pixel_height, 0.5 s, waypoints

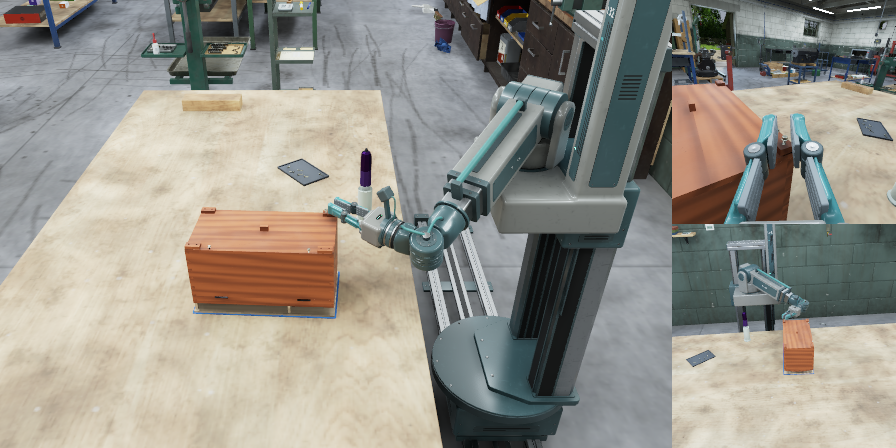R 2 701 1145, -81 -9 59, 59 -12 80, 12. Base. Camera 899, 0 55 84, 100 0 0

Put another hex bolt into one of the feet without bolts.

R329185215447521514499
